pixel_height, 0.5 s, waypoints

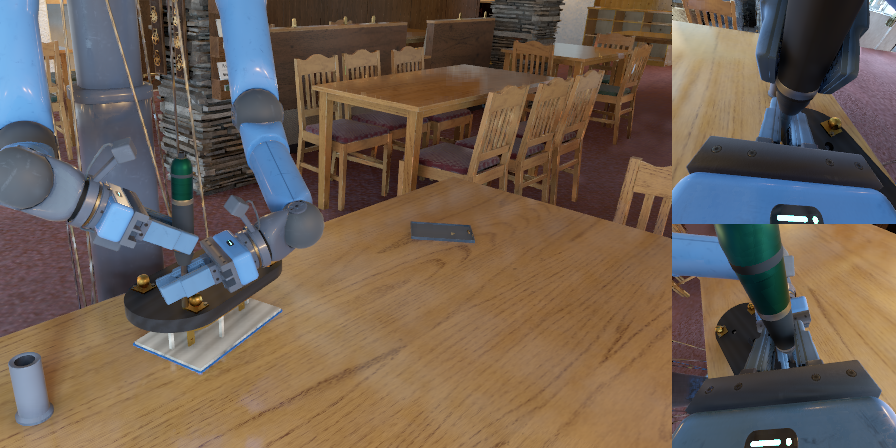R -207 356 794, 76 51 40, 46 2 -89, 30. L -229 434 783, -83 29 -48, -50 -2 87, 14. Base. Camera 573, 1 38 92, 100 -3 0

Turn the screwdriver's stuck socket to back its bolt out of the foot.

R180236217498499496470 L170288140499490498486 B500500500
